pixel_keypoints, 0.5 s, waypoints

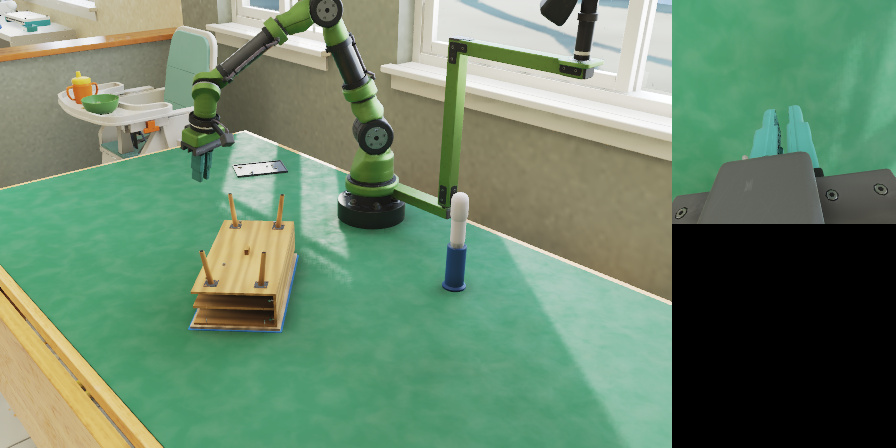R -321 -118 1636, -16 83 54, 56 -37 74, 11. Camera 717, 0 -91 -42

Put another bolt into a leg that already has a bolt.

R389327598376387600385382598
